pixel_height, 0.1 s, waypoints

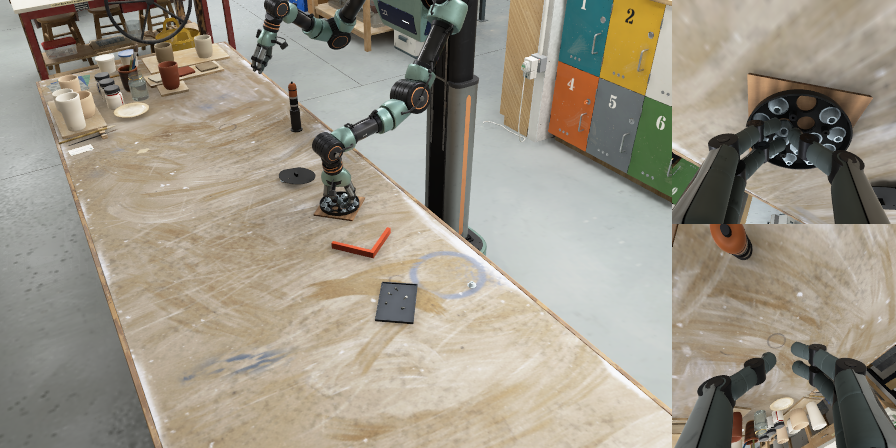R -335 853 2285, -37 93 -8, -37 -22 -90, 16, tips 0 -17 146, 12 16 147, -12 16 147. L -43 1074 1678, 13 96 26, -97 7 22, 4, tips 0 13 146, 12 -11 147, -12 -5 146. Base. Camera 1108, -3 57 82, 100 6 0

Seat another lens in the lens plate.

R259067255500500499501t500500500i500500500m500500500 L341201033499501500496t500498499i500505499m500500501 B500500500
